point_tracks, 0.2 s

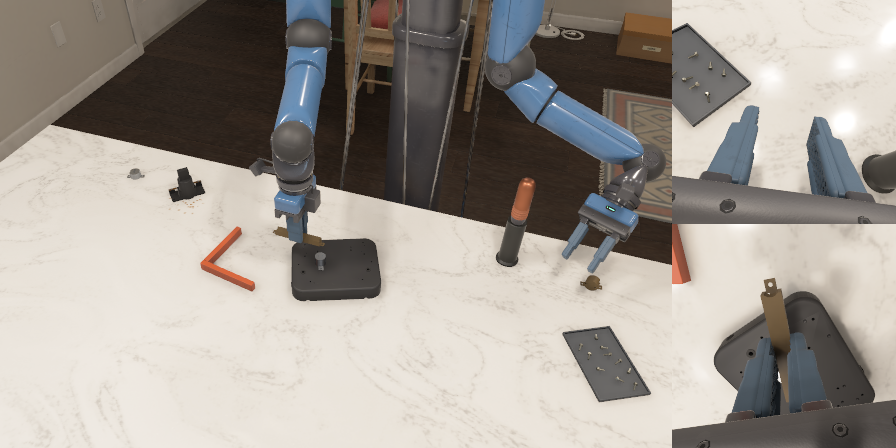R -78 17 1193, 0 73 68, 35 -64 69, 13. L 473 68 1130, -55 83 0, -71 -47 52, 42. Base. Camera 1674, 0 -74 -68
0: (294.3, 185.8, 1.111)
1: (293.7, 236.7, 1.182)
2: (300.2, 226.2, 1.204)
10: (613.5, 206.5, 1.130)
11: (564.5, 250.1, 1.147)
12: (594.4, 266.4, 1.114)
base: (0.000, 0.000, 0.000)

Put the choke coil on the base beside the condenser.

0: (311.6, 200.8, 1.092)
1: (312.4, 249.9, 1.165)
2: (314.4, 243.0, 1.180)
10: (625.5, 205.5, 1.155)
11: (580.1, 250.3, 1.165)
12: (610.9, 265.0, 1.135)
